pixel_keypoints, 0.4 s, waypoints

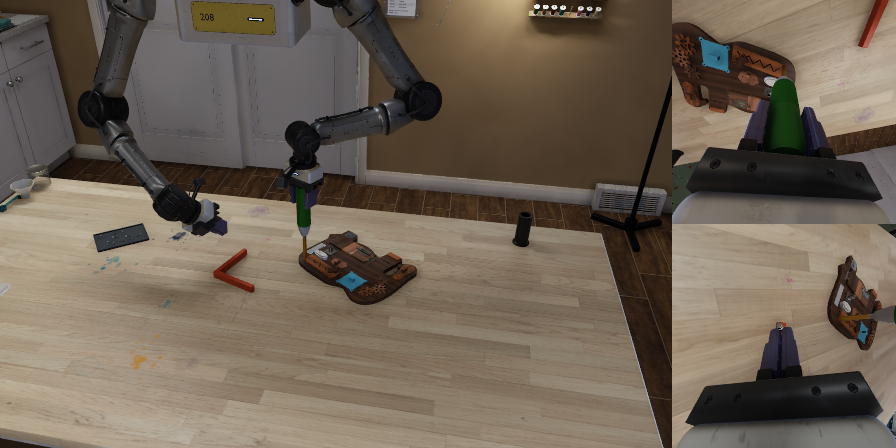R -317 9 1709, 61 37 70, 78 -45 -44, 2. L -85 -64 1620, -1 85 52, -77 -34 54, 37. Base. Camera 1780, 0 -85 -53

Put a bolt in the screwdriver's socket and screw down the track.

R367499498402518494404519494 L466401501465462495470465507
